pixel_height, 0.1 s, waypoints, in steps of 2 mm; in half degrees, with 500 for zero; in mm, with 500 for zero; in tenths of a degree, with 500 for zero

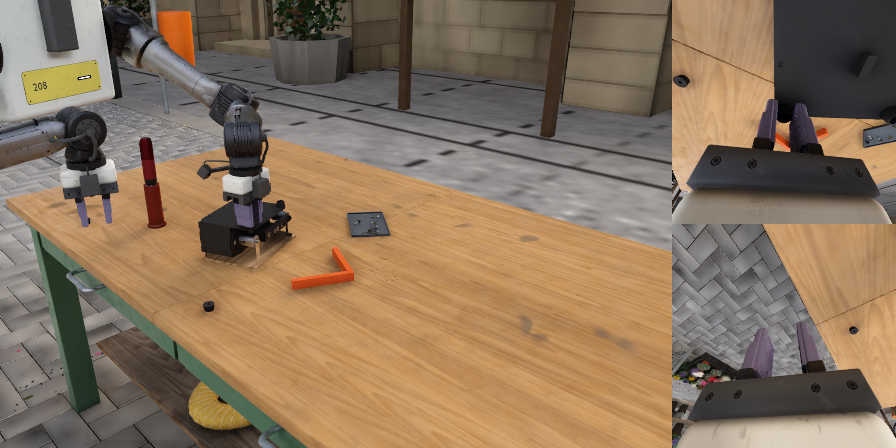R -470 430 1073, 0 100 0, 92 0 38, 32. L -193 485 1187, 0 100 0, 52 0 85, 19. Base. Camera 1363, -1 39 92, 100 2 0

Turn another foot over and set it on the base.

R095215466501500500500 L249218438499500500482 B500500500
